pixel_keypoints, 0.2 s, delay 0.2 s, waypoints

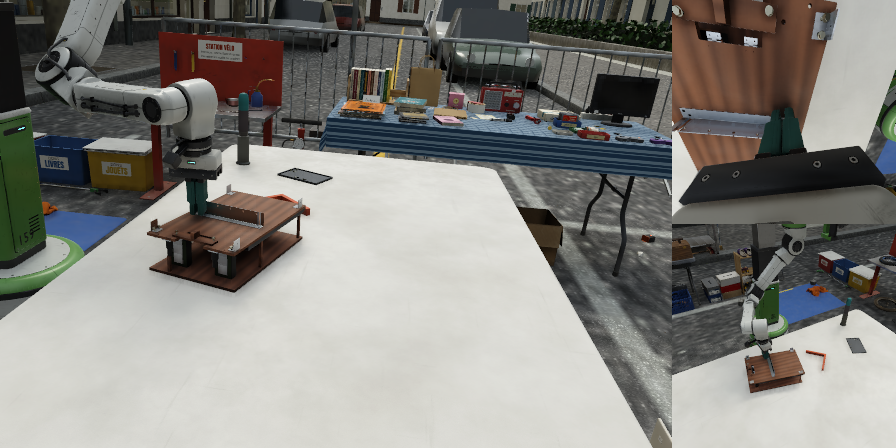R -286 -34 1151, -6 90 43, -100 -9 5, 6. Base. Camera 1266, 7 -93 -36

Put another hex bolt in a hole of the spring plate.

R359393497367475500357473500 B500500500
